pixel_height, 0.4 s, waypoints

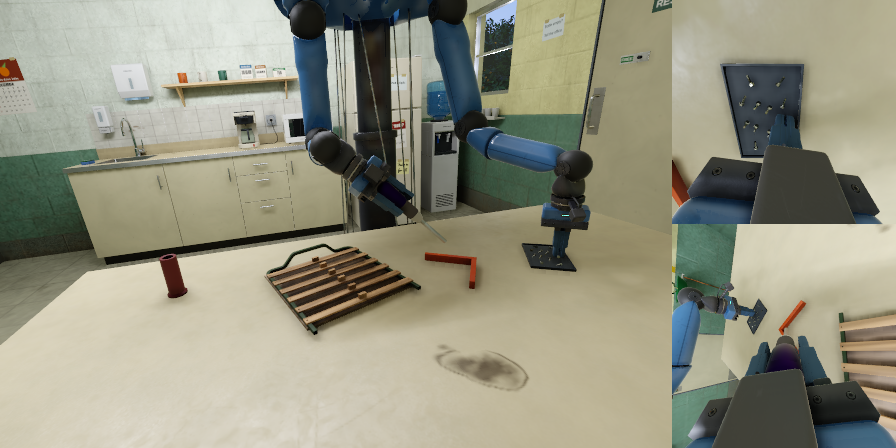R 139 217 727, 76 62 -18, -62 62 -49, 40. L 553 390 761, 2 100 2, 86 -1 -51, 2. Base. Camera 412, -3 33 94, 100 8 0

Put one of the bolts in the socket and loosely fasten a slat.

R401202196500500500490 L523238068488544524498 B500500500
